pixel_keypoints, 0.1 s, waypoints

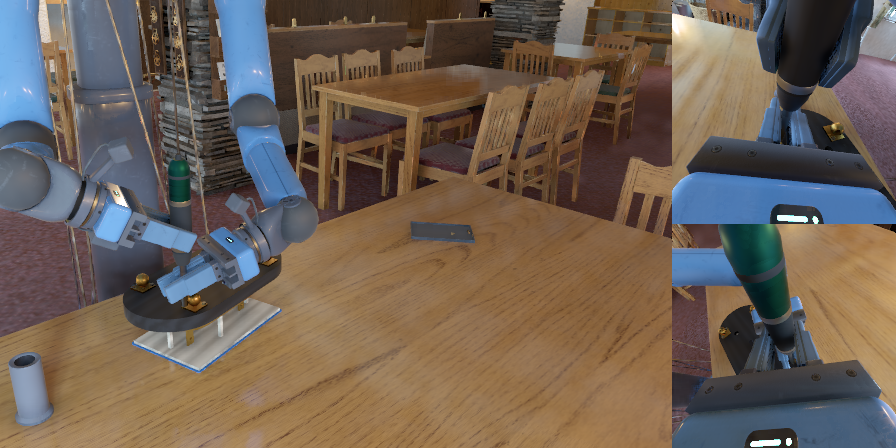R -220 16 865, 75 31 59, 46 40 -79, 30. L -241 94 887, -78 45 -42, -60 -36 71, 14. Base. Camera 573, 3 -92 -38

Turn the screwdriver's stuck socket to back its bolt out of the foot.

R259477502340511486344519513 L403532501333591493338599505 B500500500
